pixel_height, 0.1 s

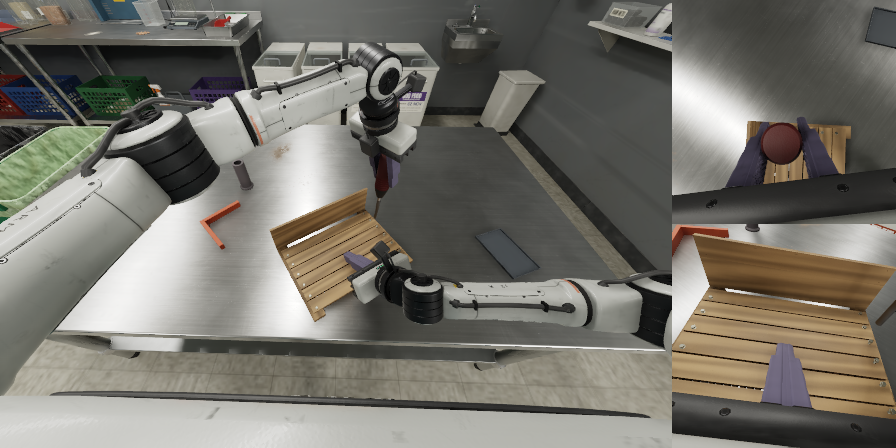R 36 523 310, -41 62 67, 85 0 52, 0. L 124 358 443, 25 94 23, 67 0 -74, 37. Base. Head 2 51. Camera 558, 0 78 63, 100 0 0

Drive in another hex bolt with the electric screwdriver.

R349258030499500499500 L388178202500500500483 B500500500 E500500
